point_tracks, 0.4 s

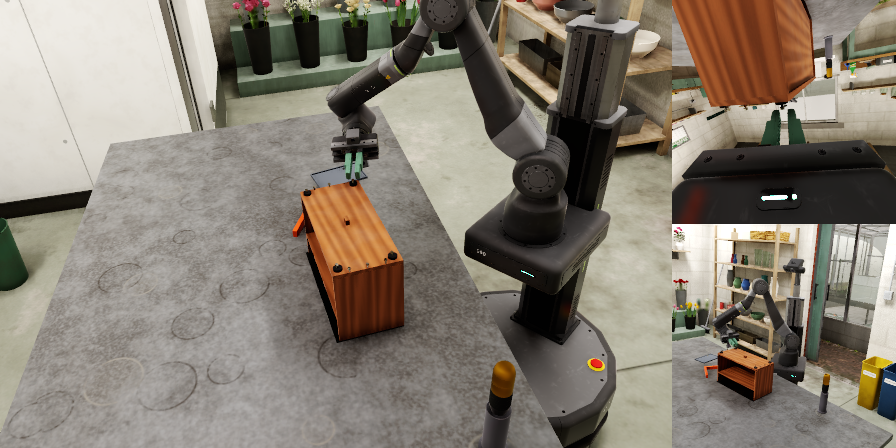R 39 -118 1281, -8 70 -71, 98 -6 -17, 10. Base. Camera 867, -8 -81 -59
0: (354.8, 141.1, 1.367)
1: (345.5, 172.3, 1.284)
2: (358.4, 171.2, 1.279)
base: (0.000, 0.000, 0.000)

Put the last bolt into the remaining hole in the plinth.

0: (353.2, 130.1, 1.363)
1: (344.0, 163.0, 1.285)
2: (356.9, 162.0, 1.280)
